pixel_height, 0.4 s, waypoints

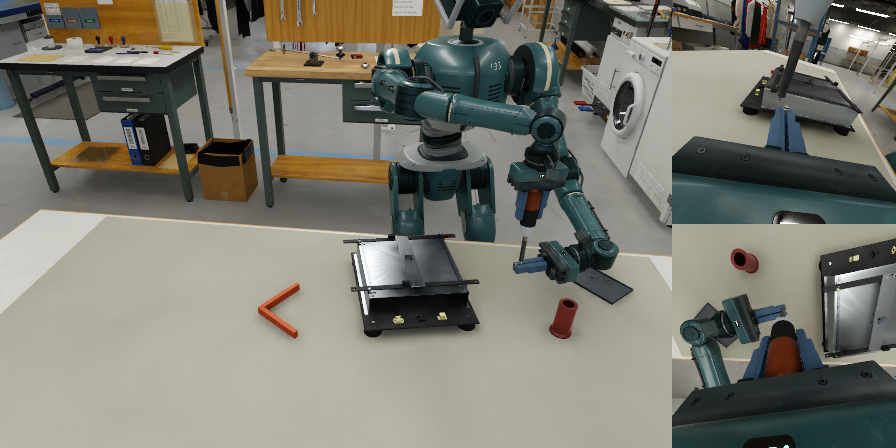R 429 569 943, 0 100 0, -99 0 -12, 34. L 435 721 941, -99 9 -11, -11 0 99, 2. Base. Camera 822, -1 53 85, 100 2 0

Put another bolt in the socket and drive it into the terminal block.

R528212255500500500466 L518266101500500500499 B500500500
